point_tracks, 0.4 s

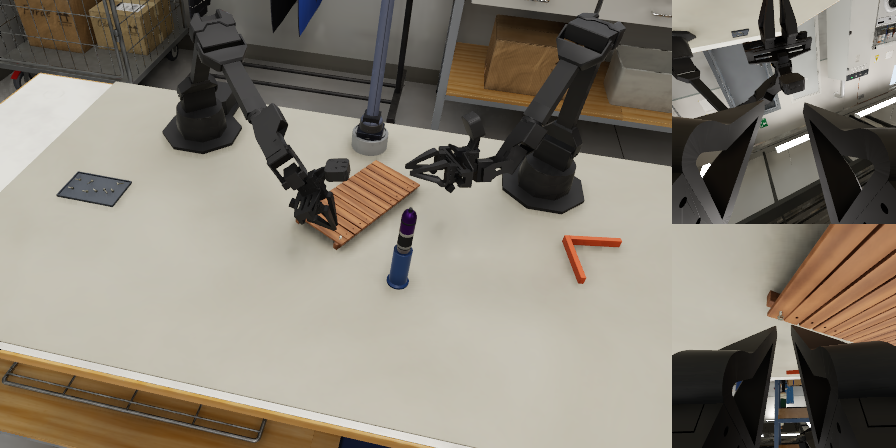R -4 -1 1199, 54 68 50, 16 -67 73, 13. L 162 -117 1140, -99 6 -13, 14 47 -87, 36. Camera 887, 4 -73 -69
0: (301.9, 184.1, 1.140)
1: (331.9, 227.8, 1.187)
2: (334.3, 217.8, 1.211)
10: (467.0, 164.5, 1.155)
11: (415.8, 172.3, 1.116)
12: (408.8, 162.1, 1.164)

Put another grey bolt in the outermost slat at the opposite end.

0: (288.9, 175.2, 1.136)
1: (319.3, 219.7, 1.183)
2: (318.8, 210.4, 1.213)
10: (467.0, 164.6, 1.155)
11: (415.8, 172.3, 1.116)
12: (408.8, 162.1, 1.164)
